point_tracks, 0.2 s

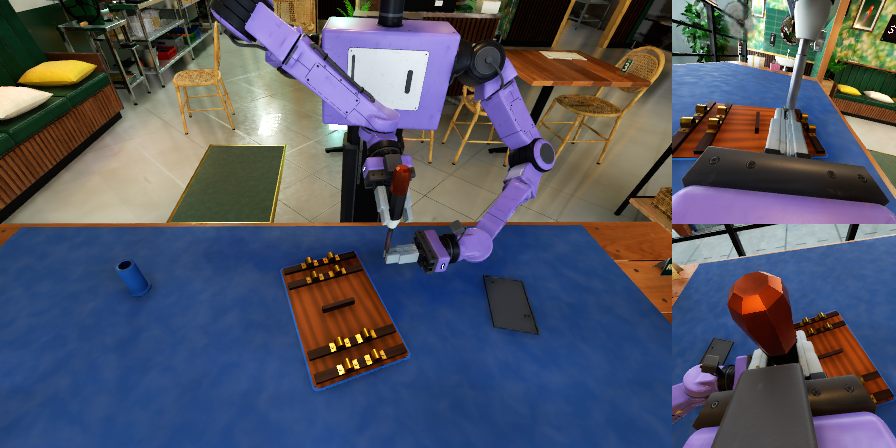R 120 -15 616, 13 96 -26, -98 10 -14, 35. L 124 73 712, -99 10 -14, -17 -67 72, 3. Base. Camera 634, 2 -74 -68
0: (385.0, 160.9, 0.647)
1: (408.6, 214.3, 0.620)
2: (382.2, 216.9, 0.612)
10: (438.1, 248.8, 0.728)
11: (387.6, 251.0, 0.720)
12: (390.5, 258.4, 0.703)
base: (0.000, 0.000, 0.000)

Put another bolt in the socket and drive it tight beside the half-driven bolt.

0: (385.0, 160.9, 0.647)
1: (406.5, 214.4, 0.620)
2: (384.4, 216.6, 0.613)
10: (438.7, 248.2, 0.728)
11: (388.0, 249.8, 0.720)
12: (391.3, 258.0, 0.702)
